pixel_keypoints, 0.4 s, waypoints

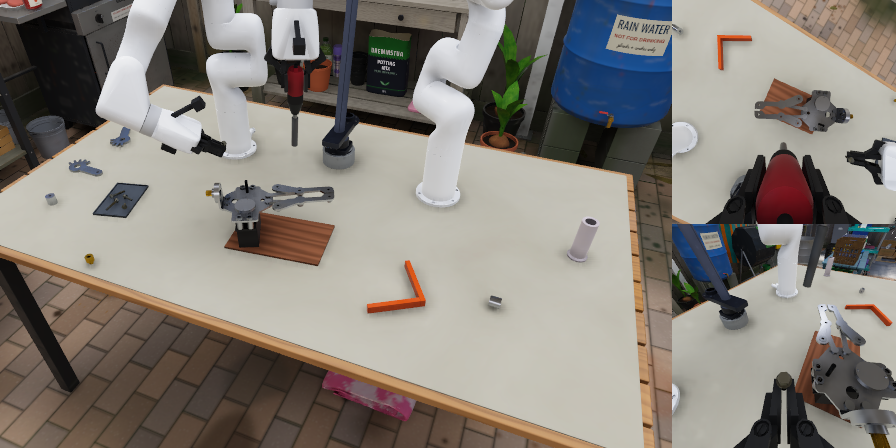R -306 -194 1306, 84 33 43, 14 63 -76, 5. L -90 -321 1155, -2 91 42, -99 5 -15, 36. Camera 881, 0 -77 -64

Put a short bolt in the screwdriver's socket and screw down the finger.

R333356500379382498379387502 L401177516394262512403264503
